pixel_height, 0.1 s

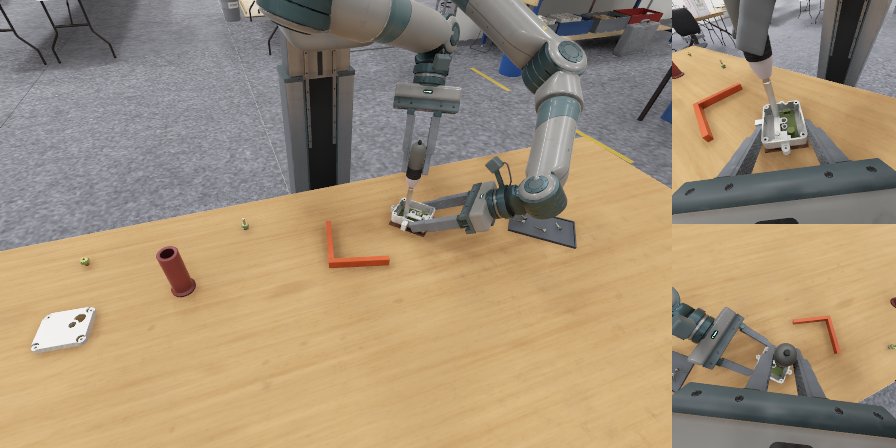R 171 423 623, -11 87 -49, -98 0 21, 33. L 209 562 621, -72 57 40, 49 0 87, 74. Base. Camera 589, 0 69 73, 100 0 0

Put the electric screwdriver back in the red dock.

R415164172500500499467 L421215027500499500490 B500500500
